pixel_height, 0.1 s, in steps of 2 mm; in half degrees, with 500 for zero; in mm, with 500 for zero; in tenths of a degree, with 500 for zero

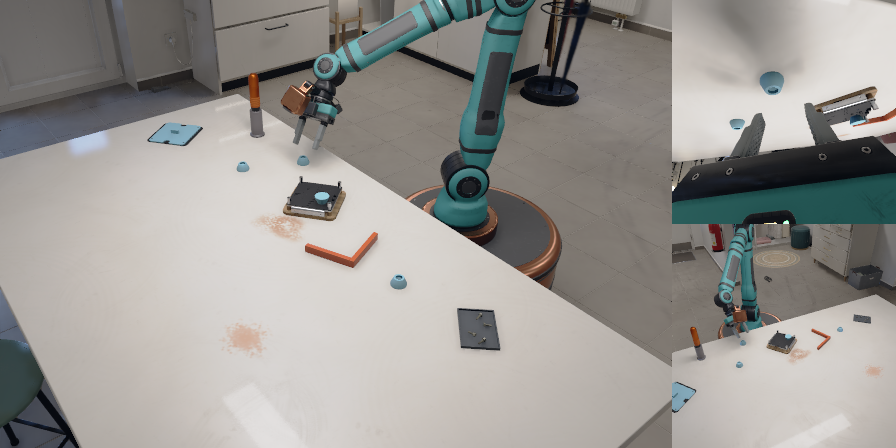R -87 863 1676, -31 79 -53, 86 0 -51, 56. Base. Camera 1691, 0 57 82, 100 0 0

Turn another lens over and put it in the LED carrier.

R304144407496491502500 B500500500
